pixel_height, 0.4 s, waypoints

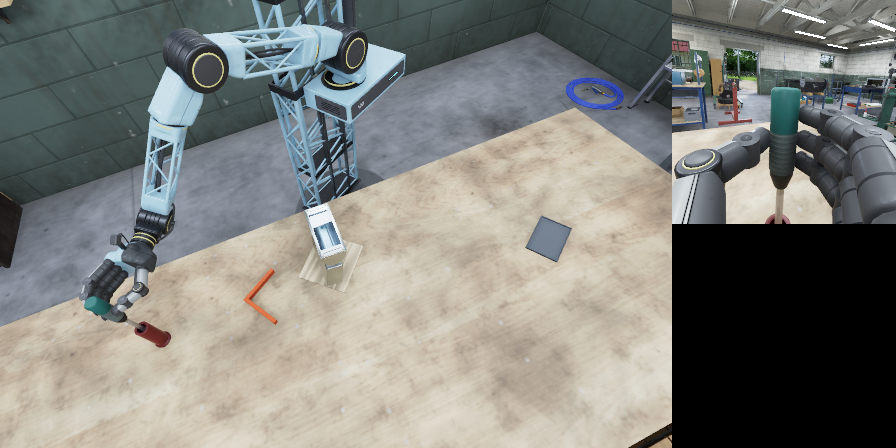R -628 716 286, -7 -7 -100, -100 0 7, 25, tips 0 -26 175, 30 23 178, 0 23 178, -30 23 178. Base. Camera 970, -8 82 56, 100 10 0

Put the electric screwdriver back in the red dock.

R124314195500500500485t500521492i500487496m500487496r500486495 B500500500
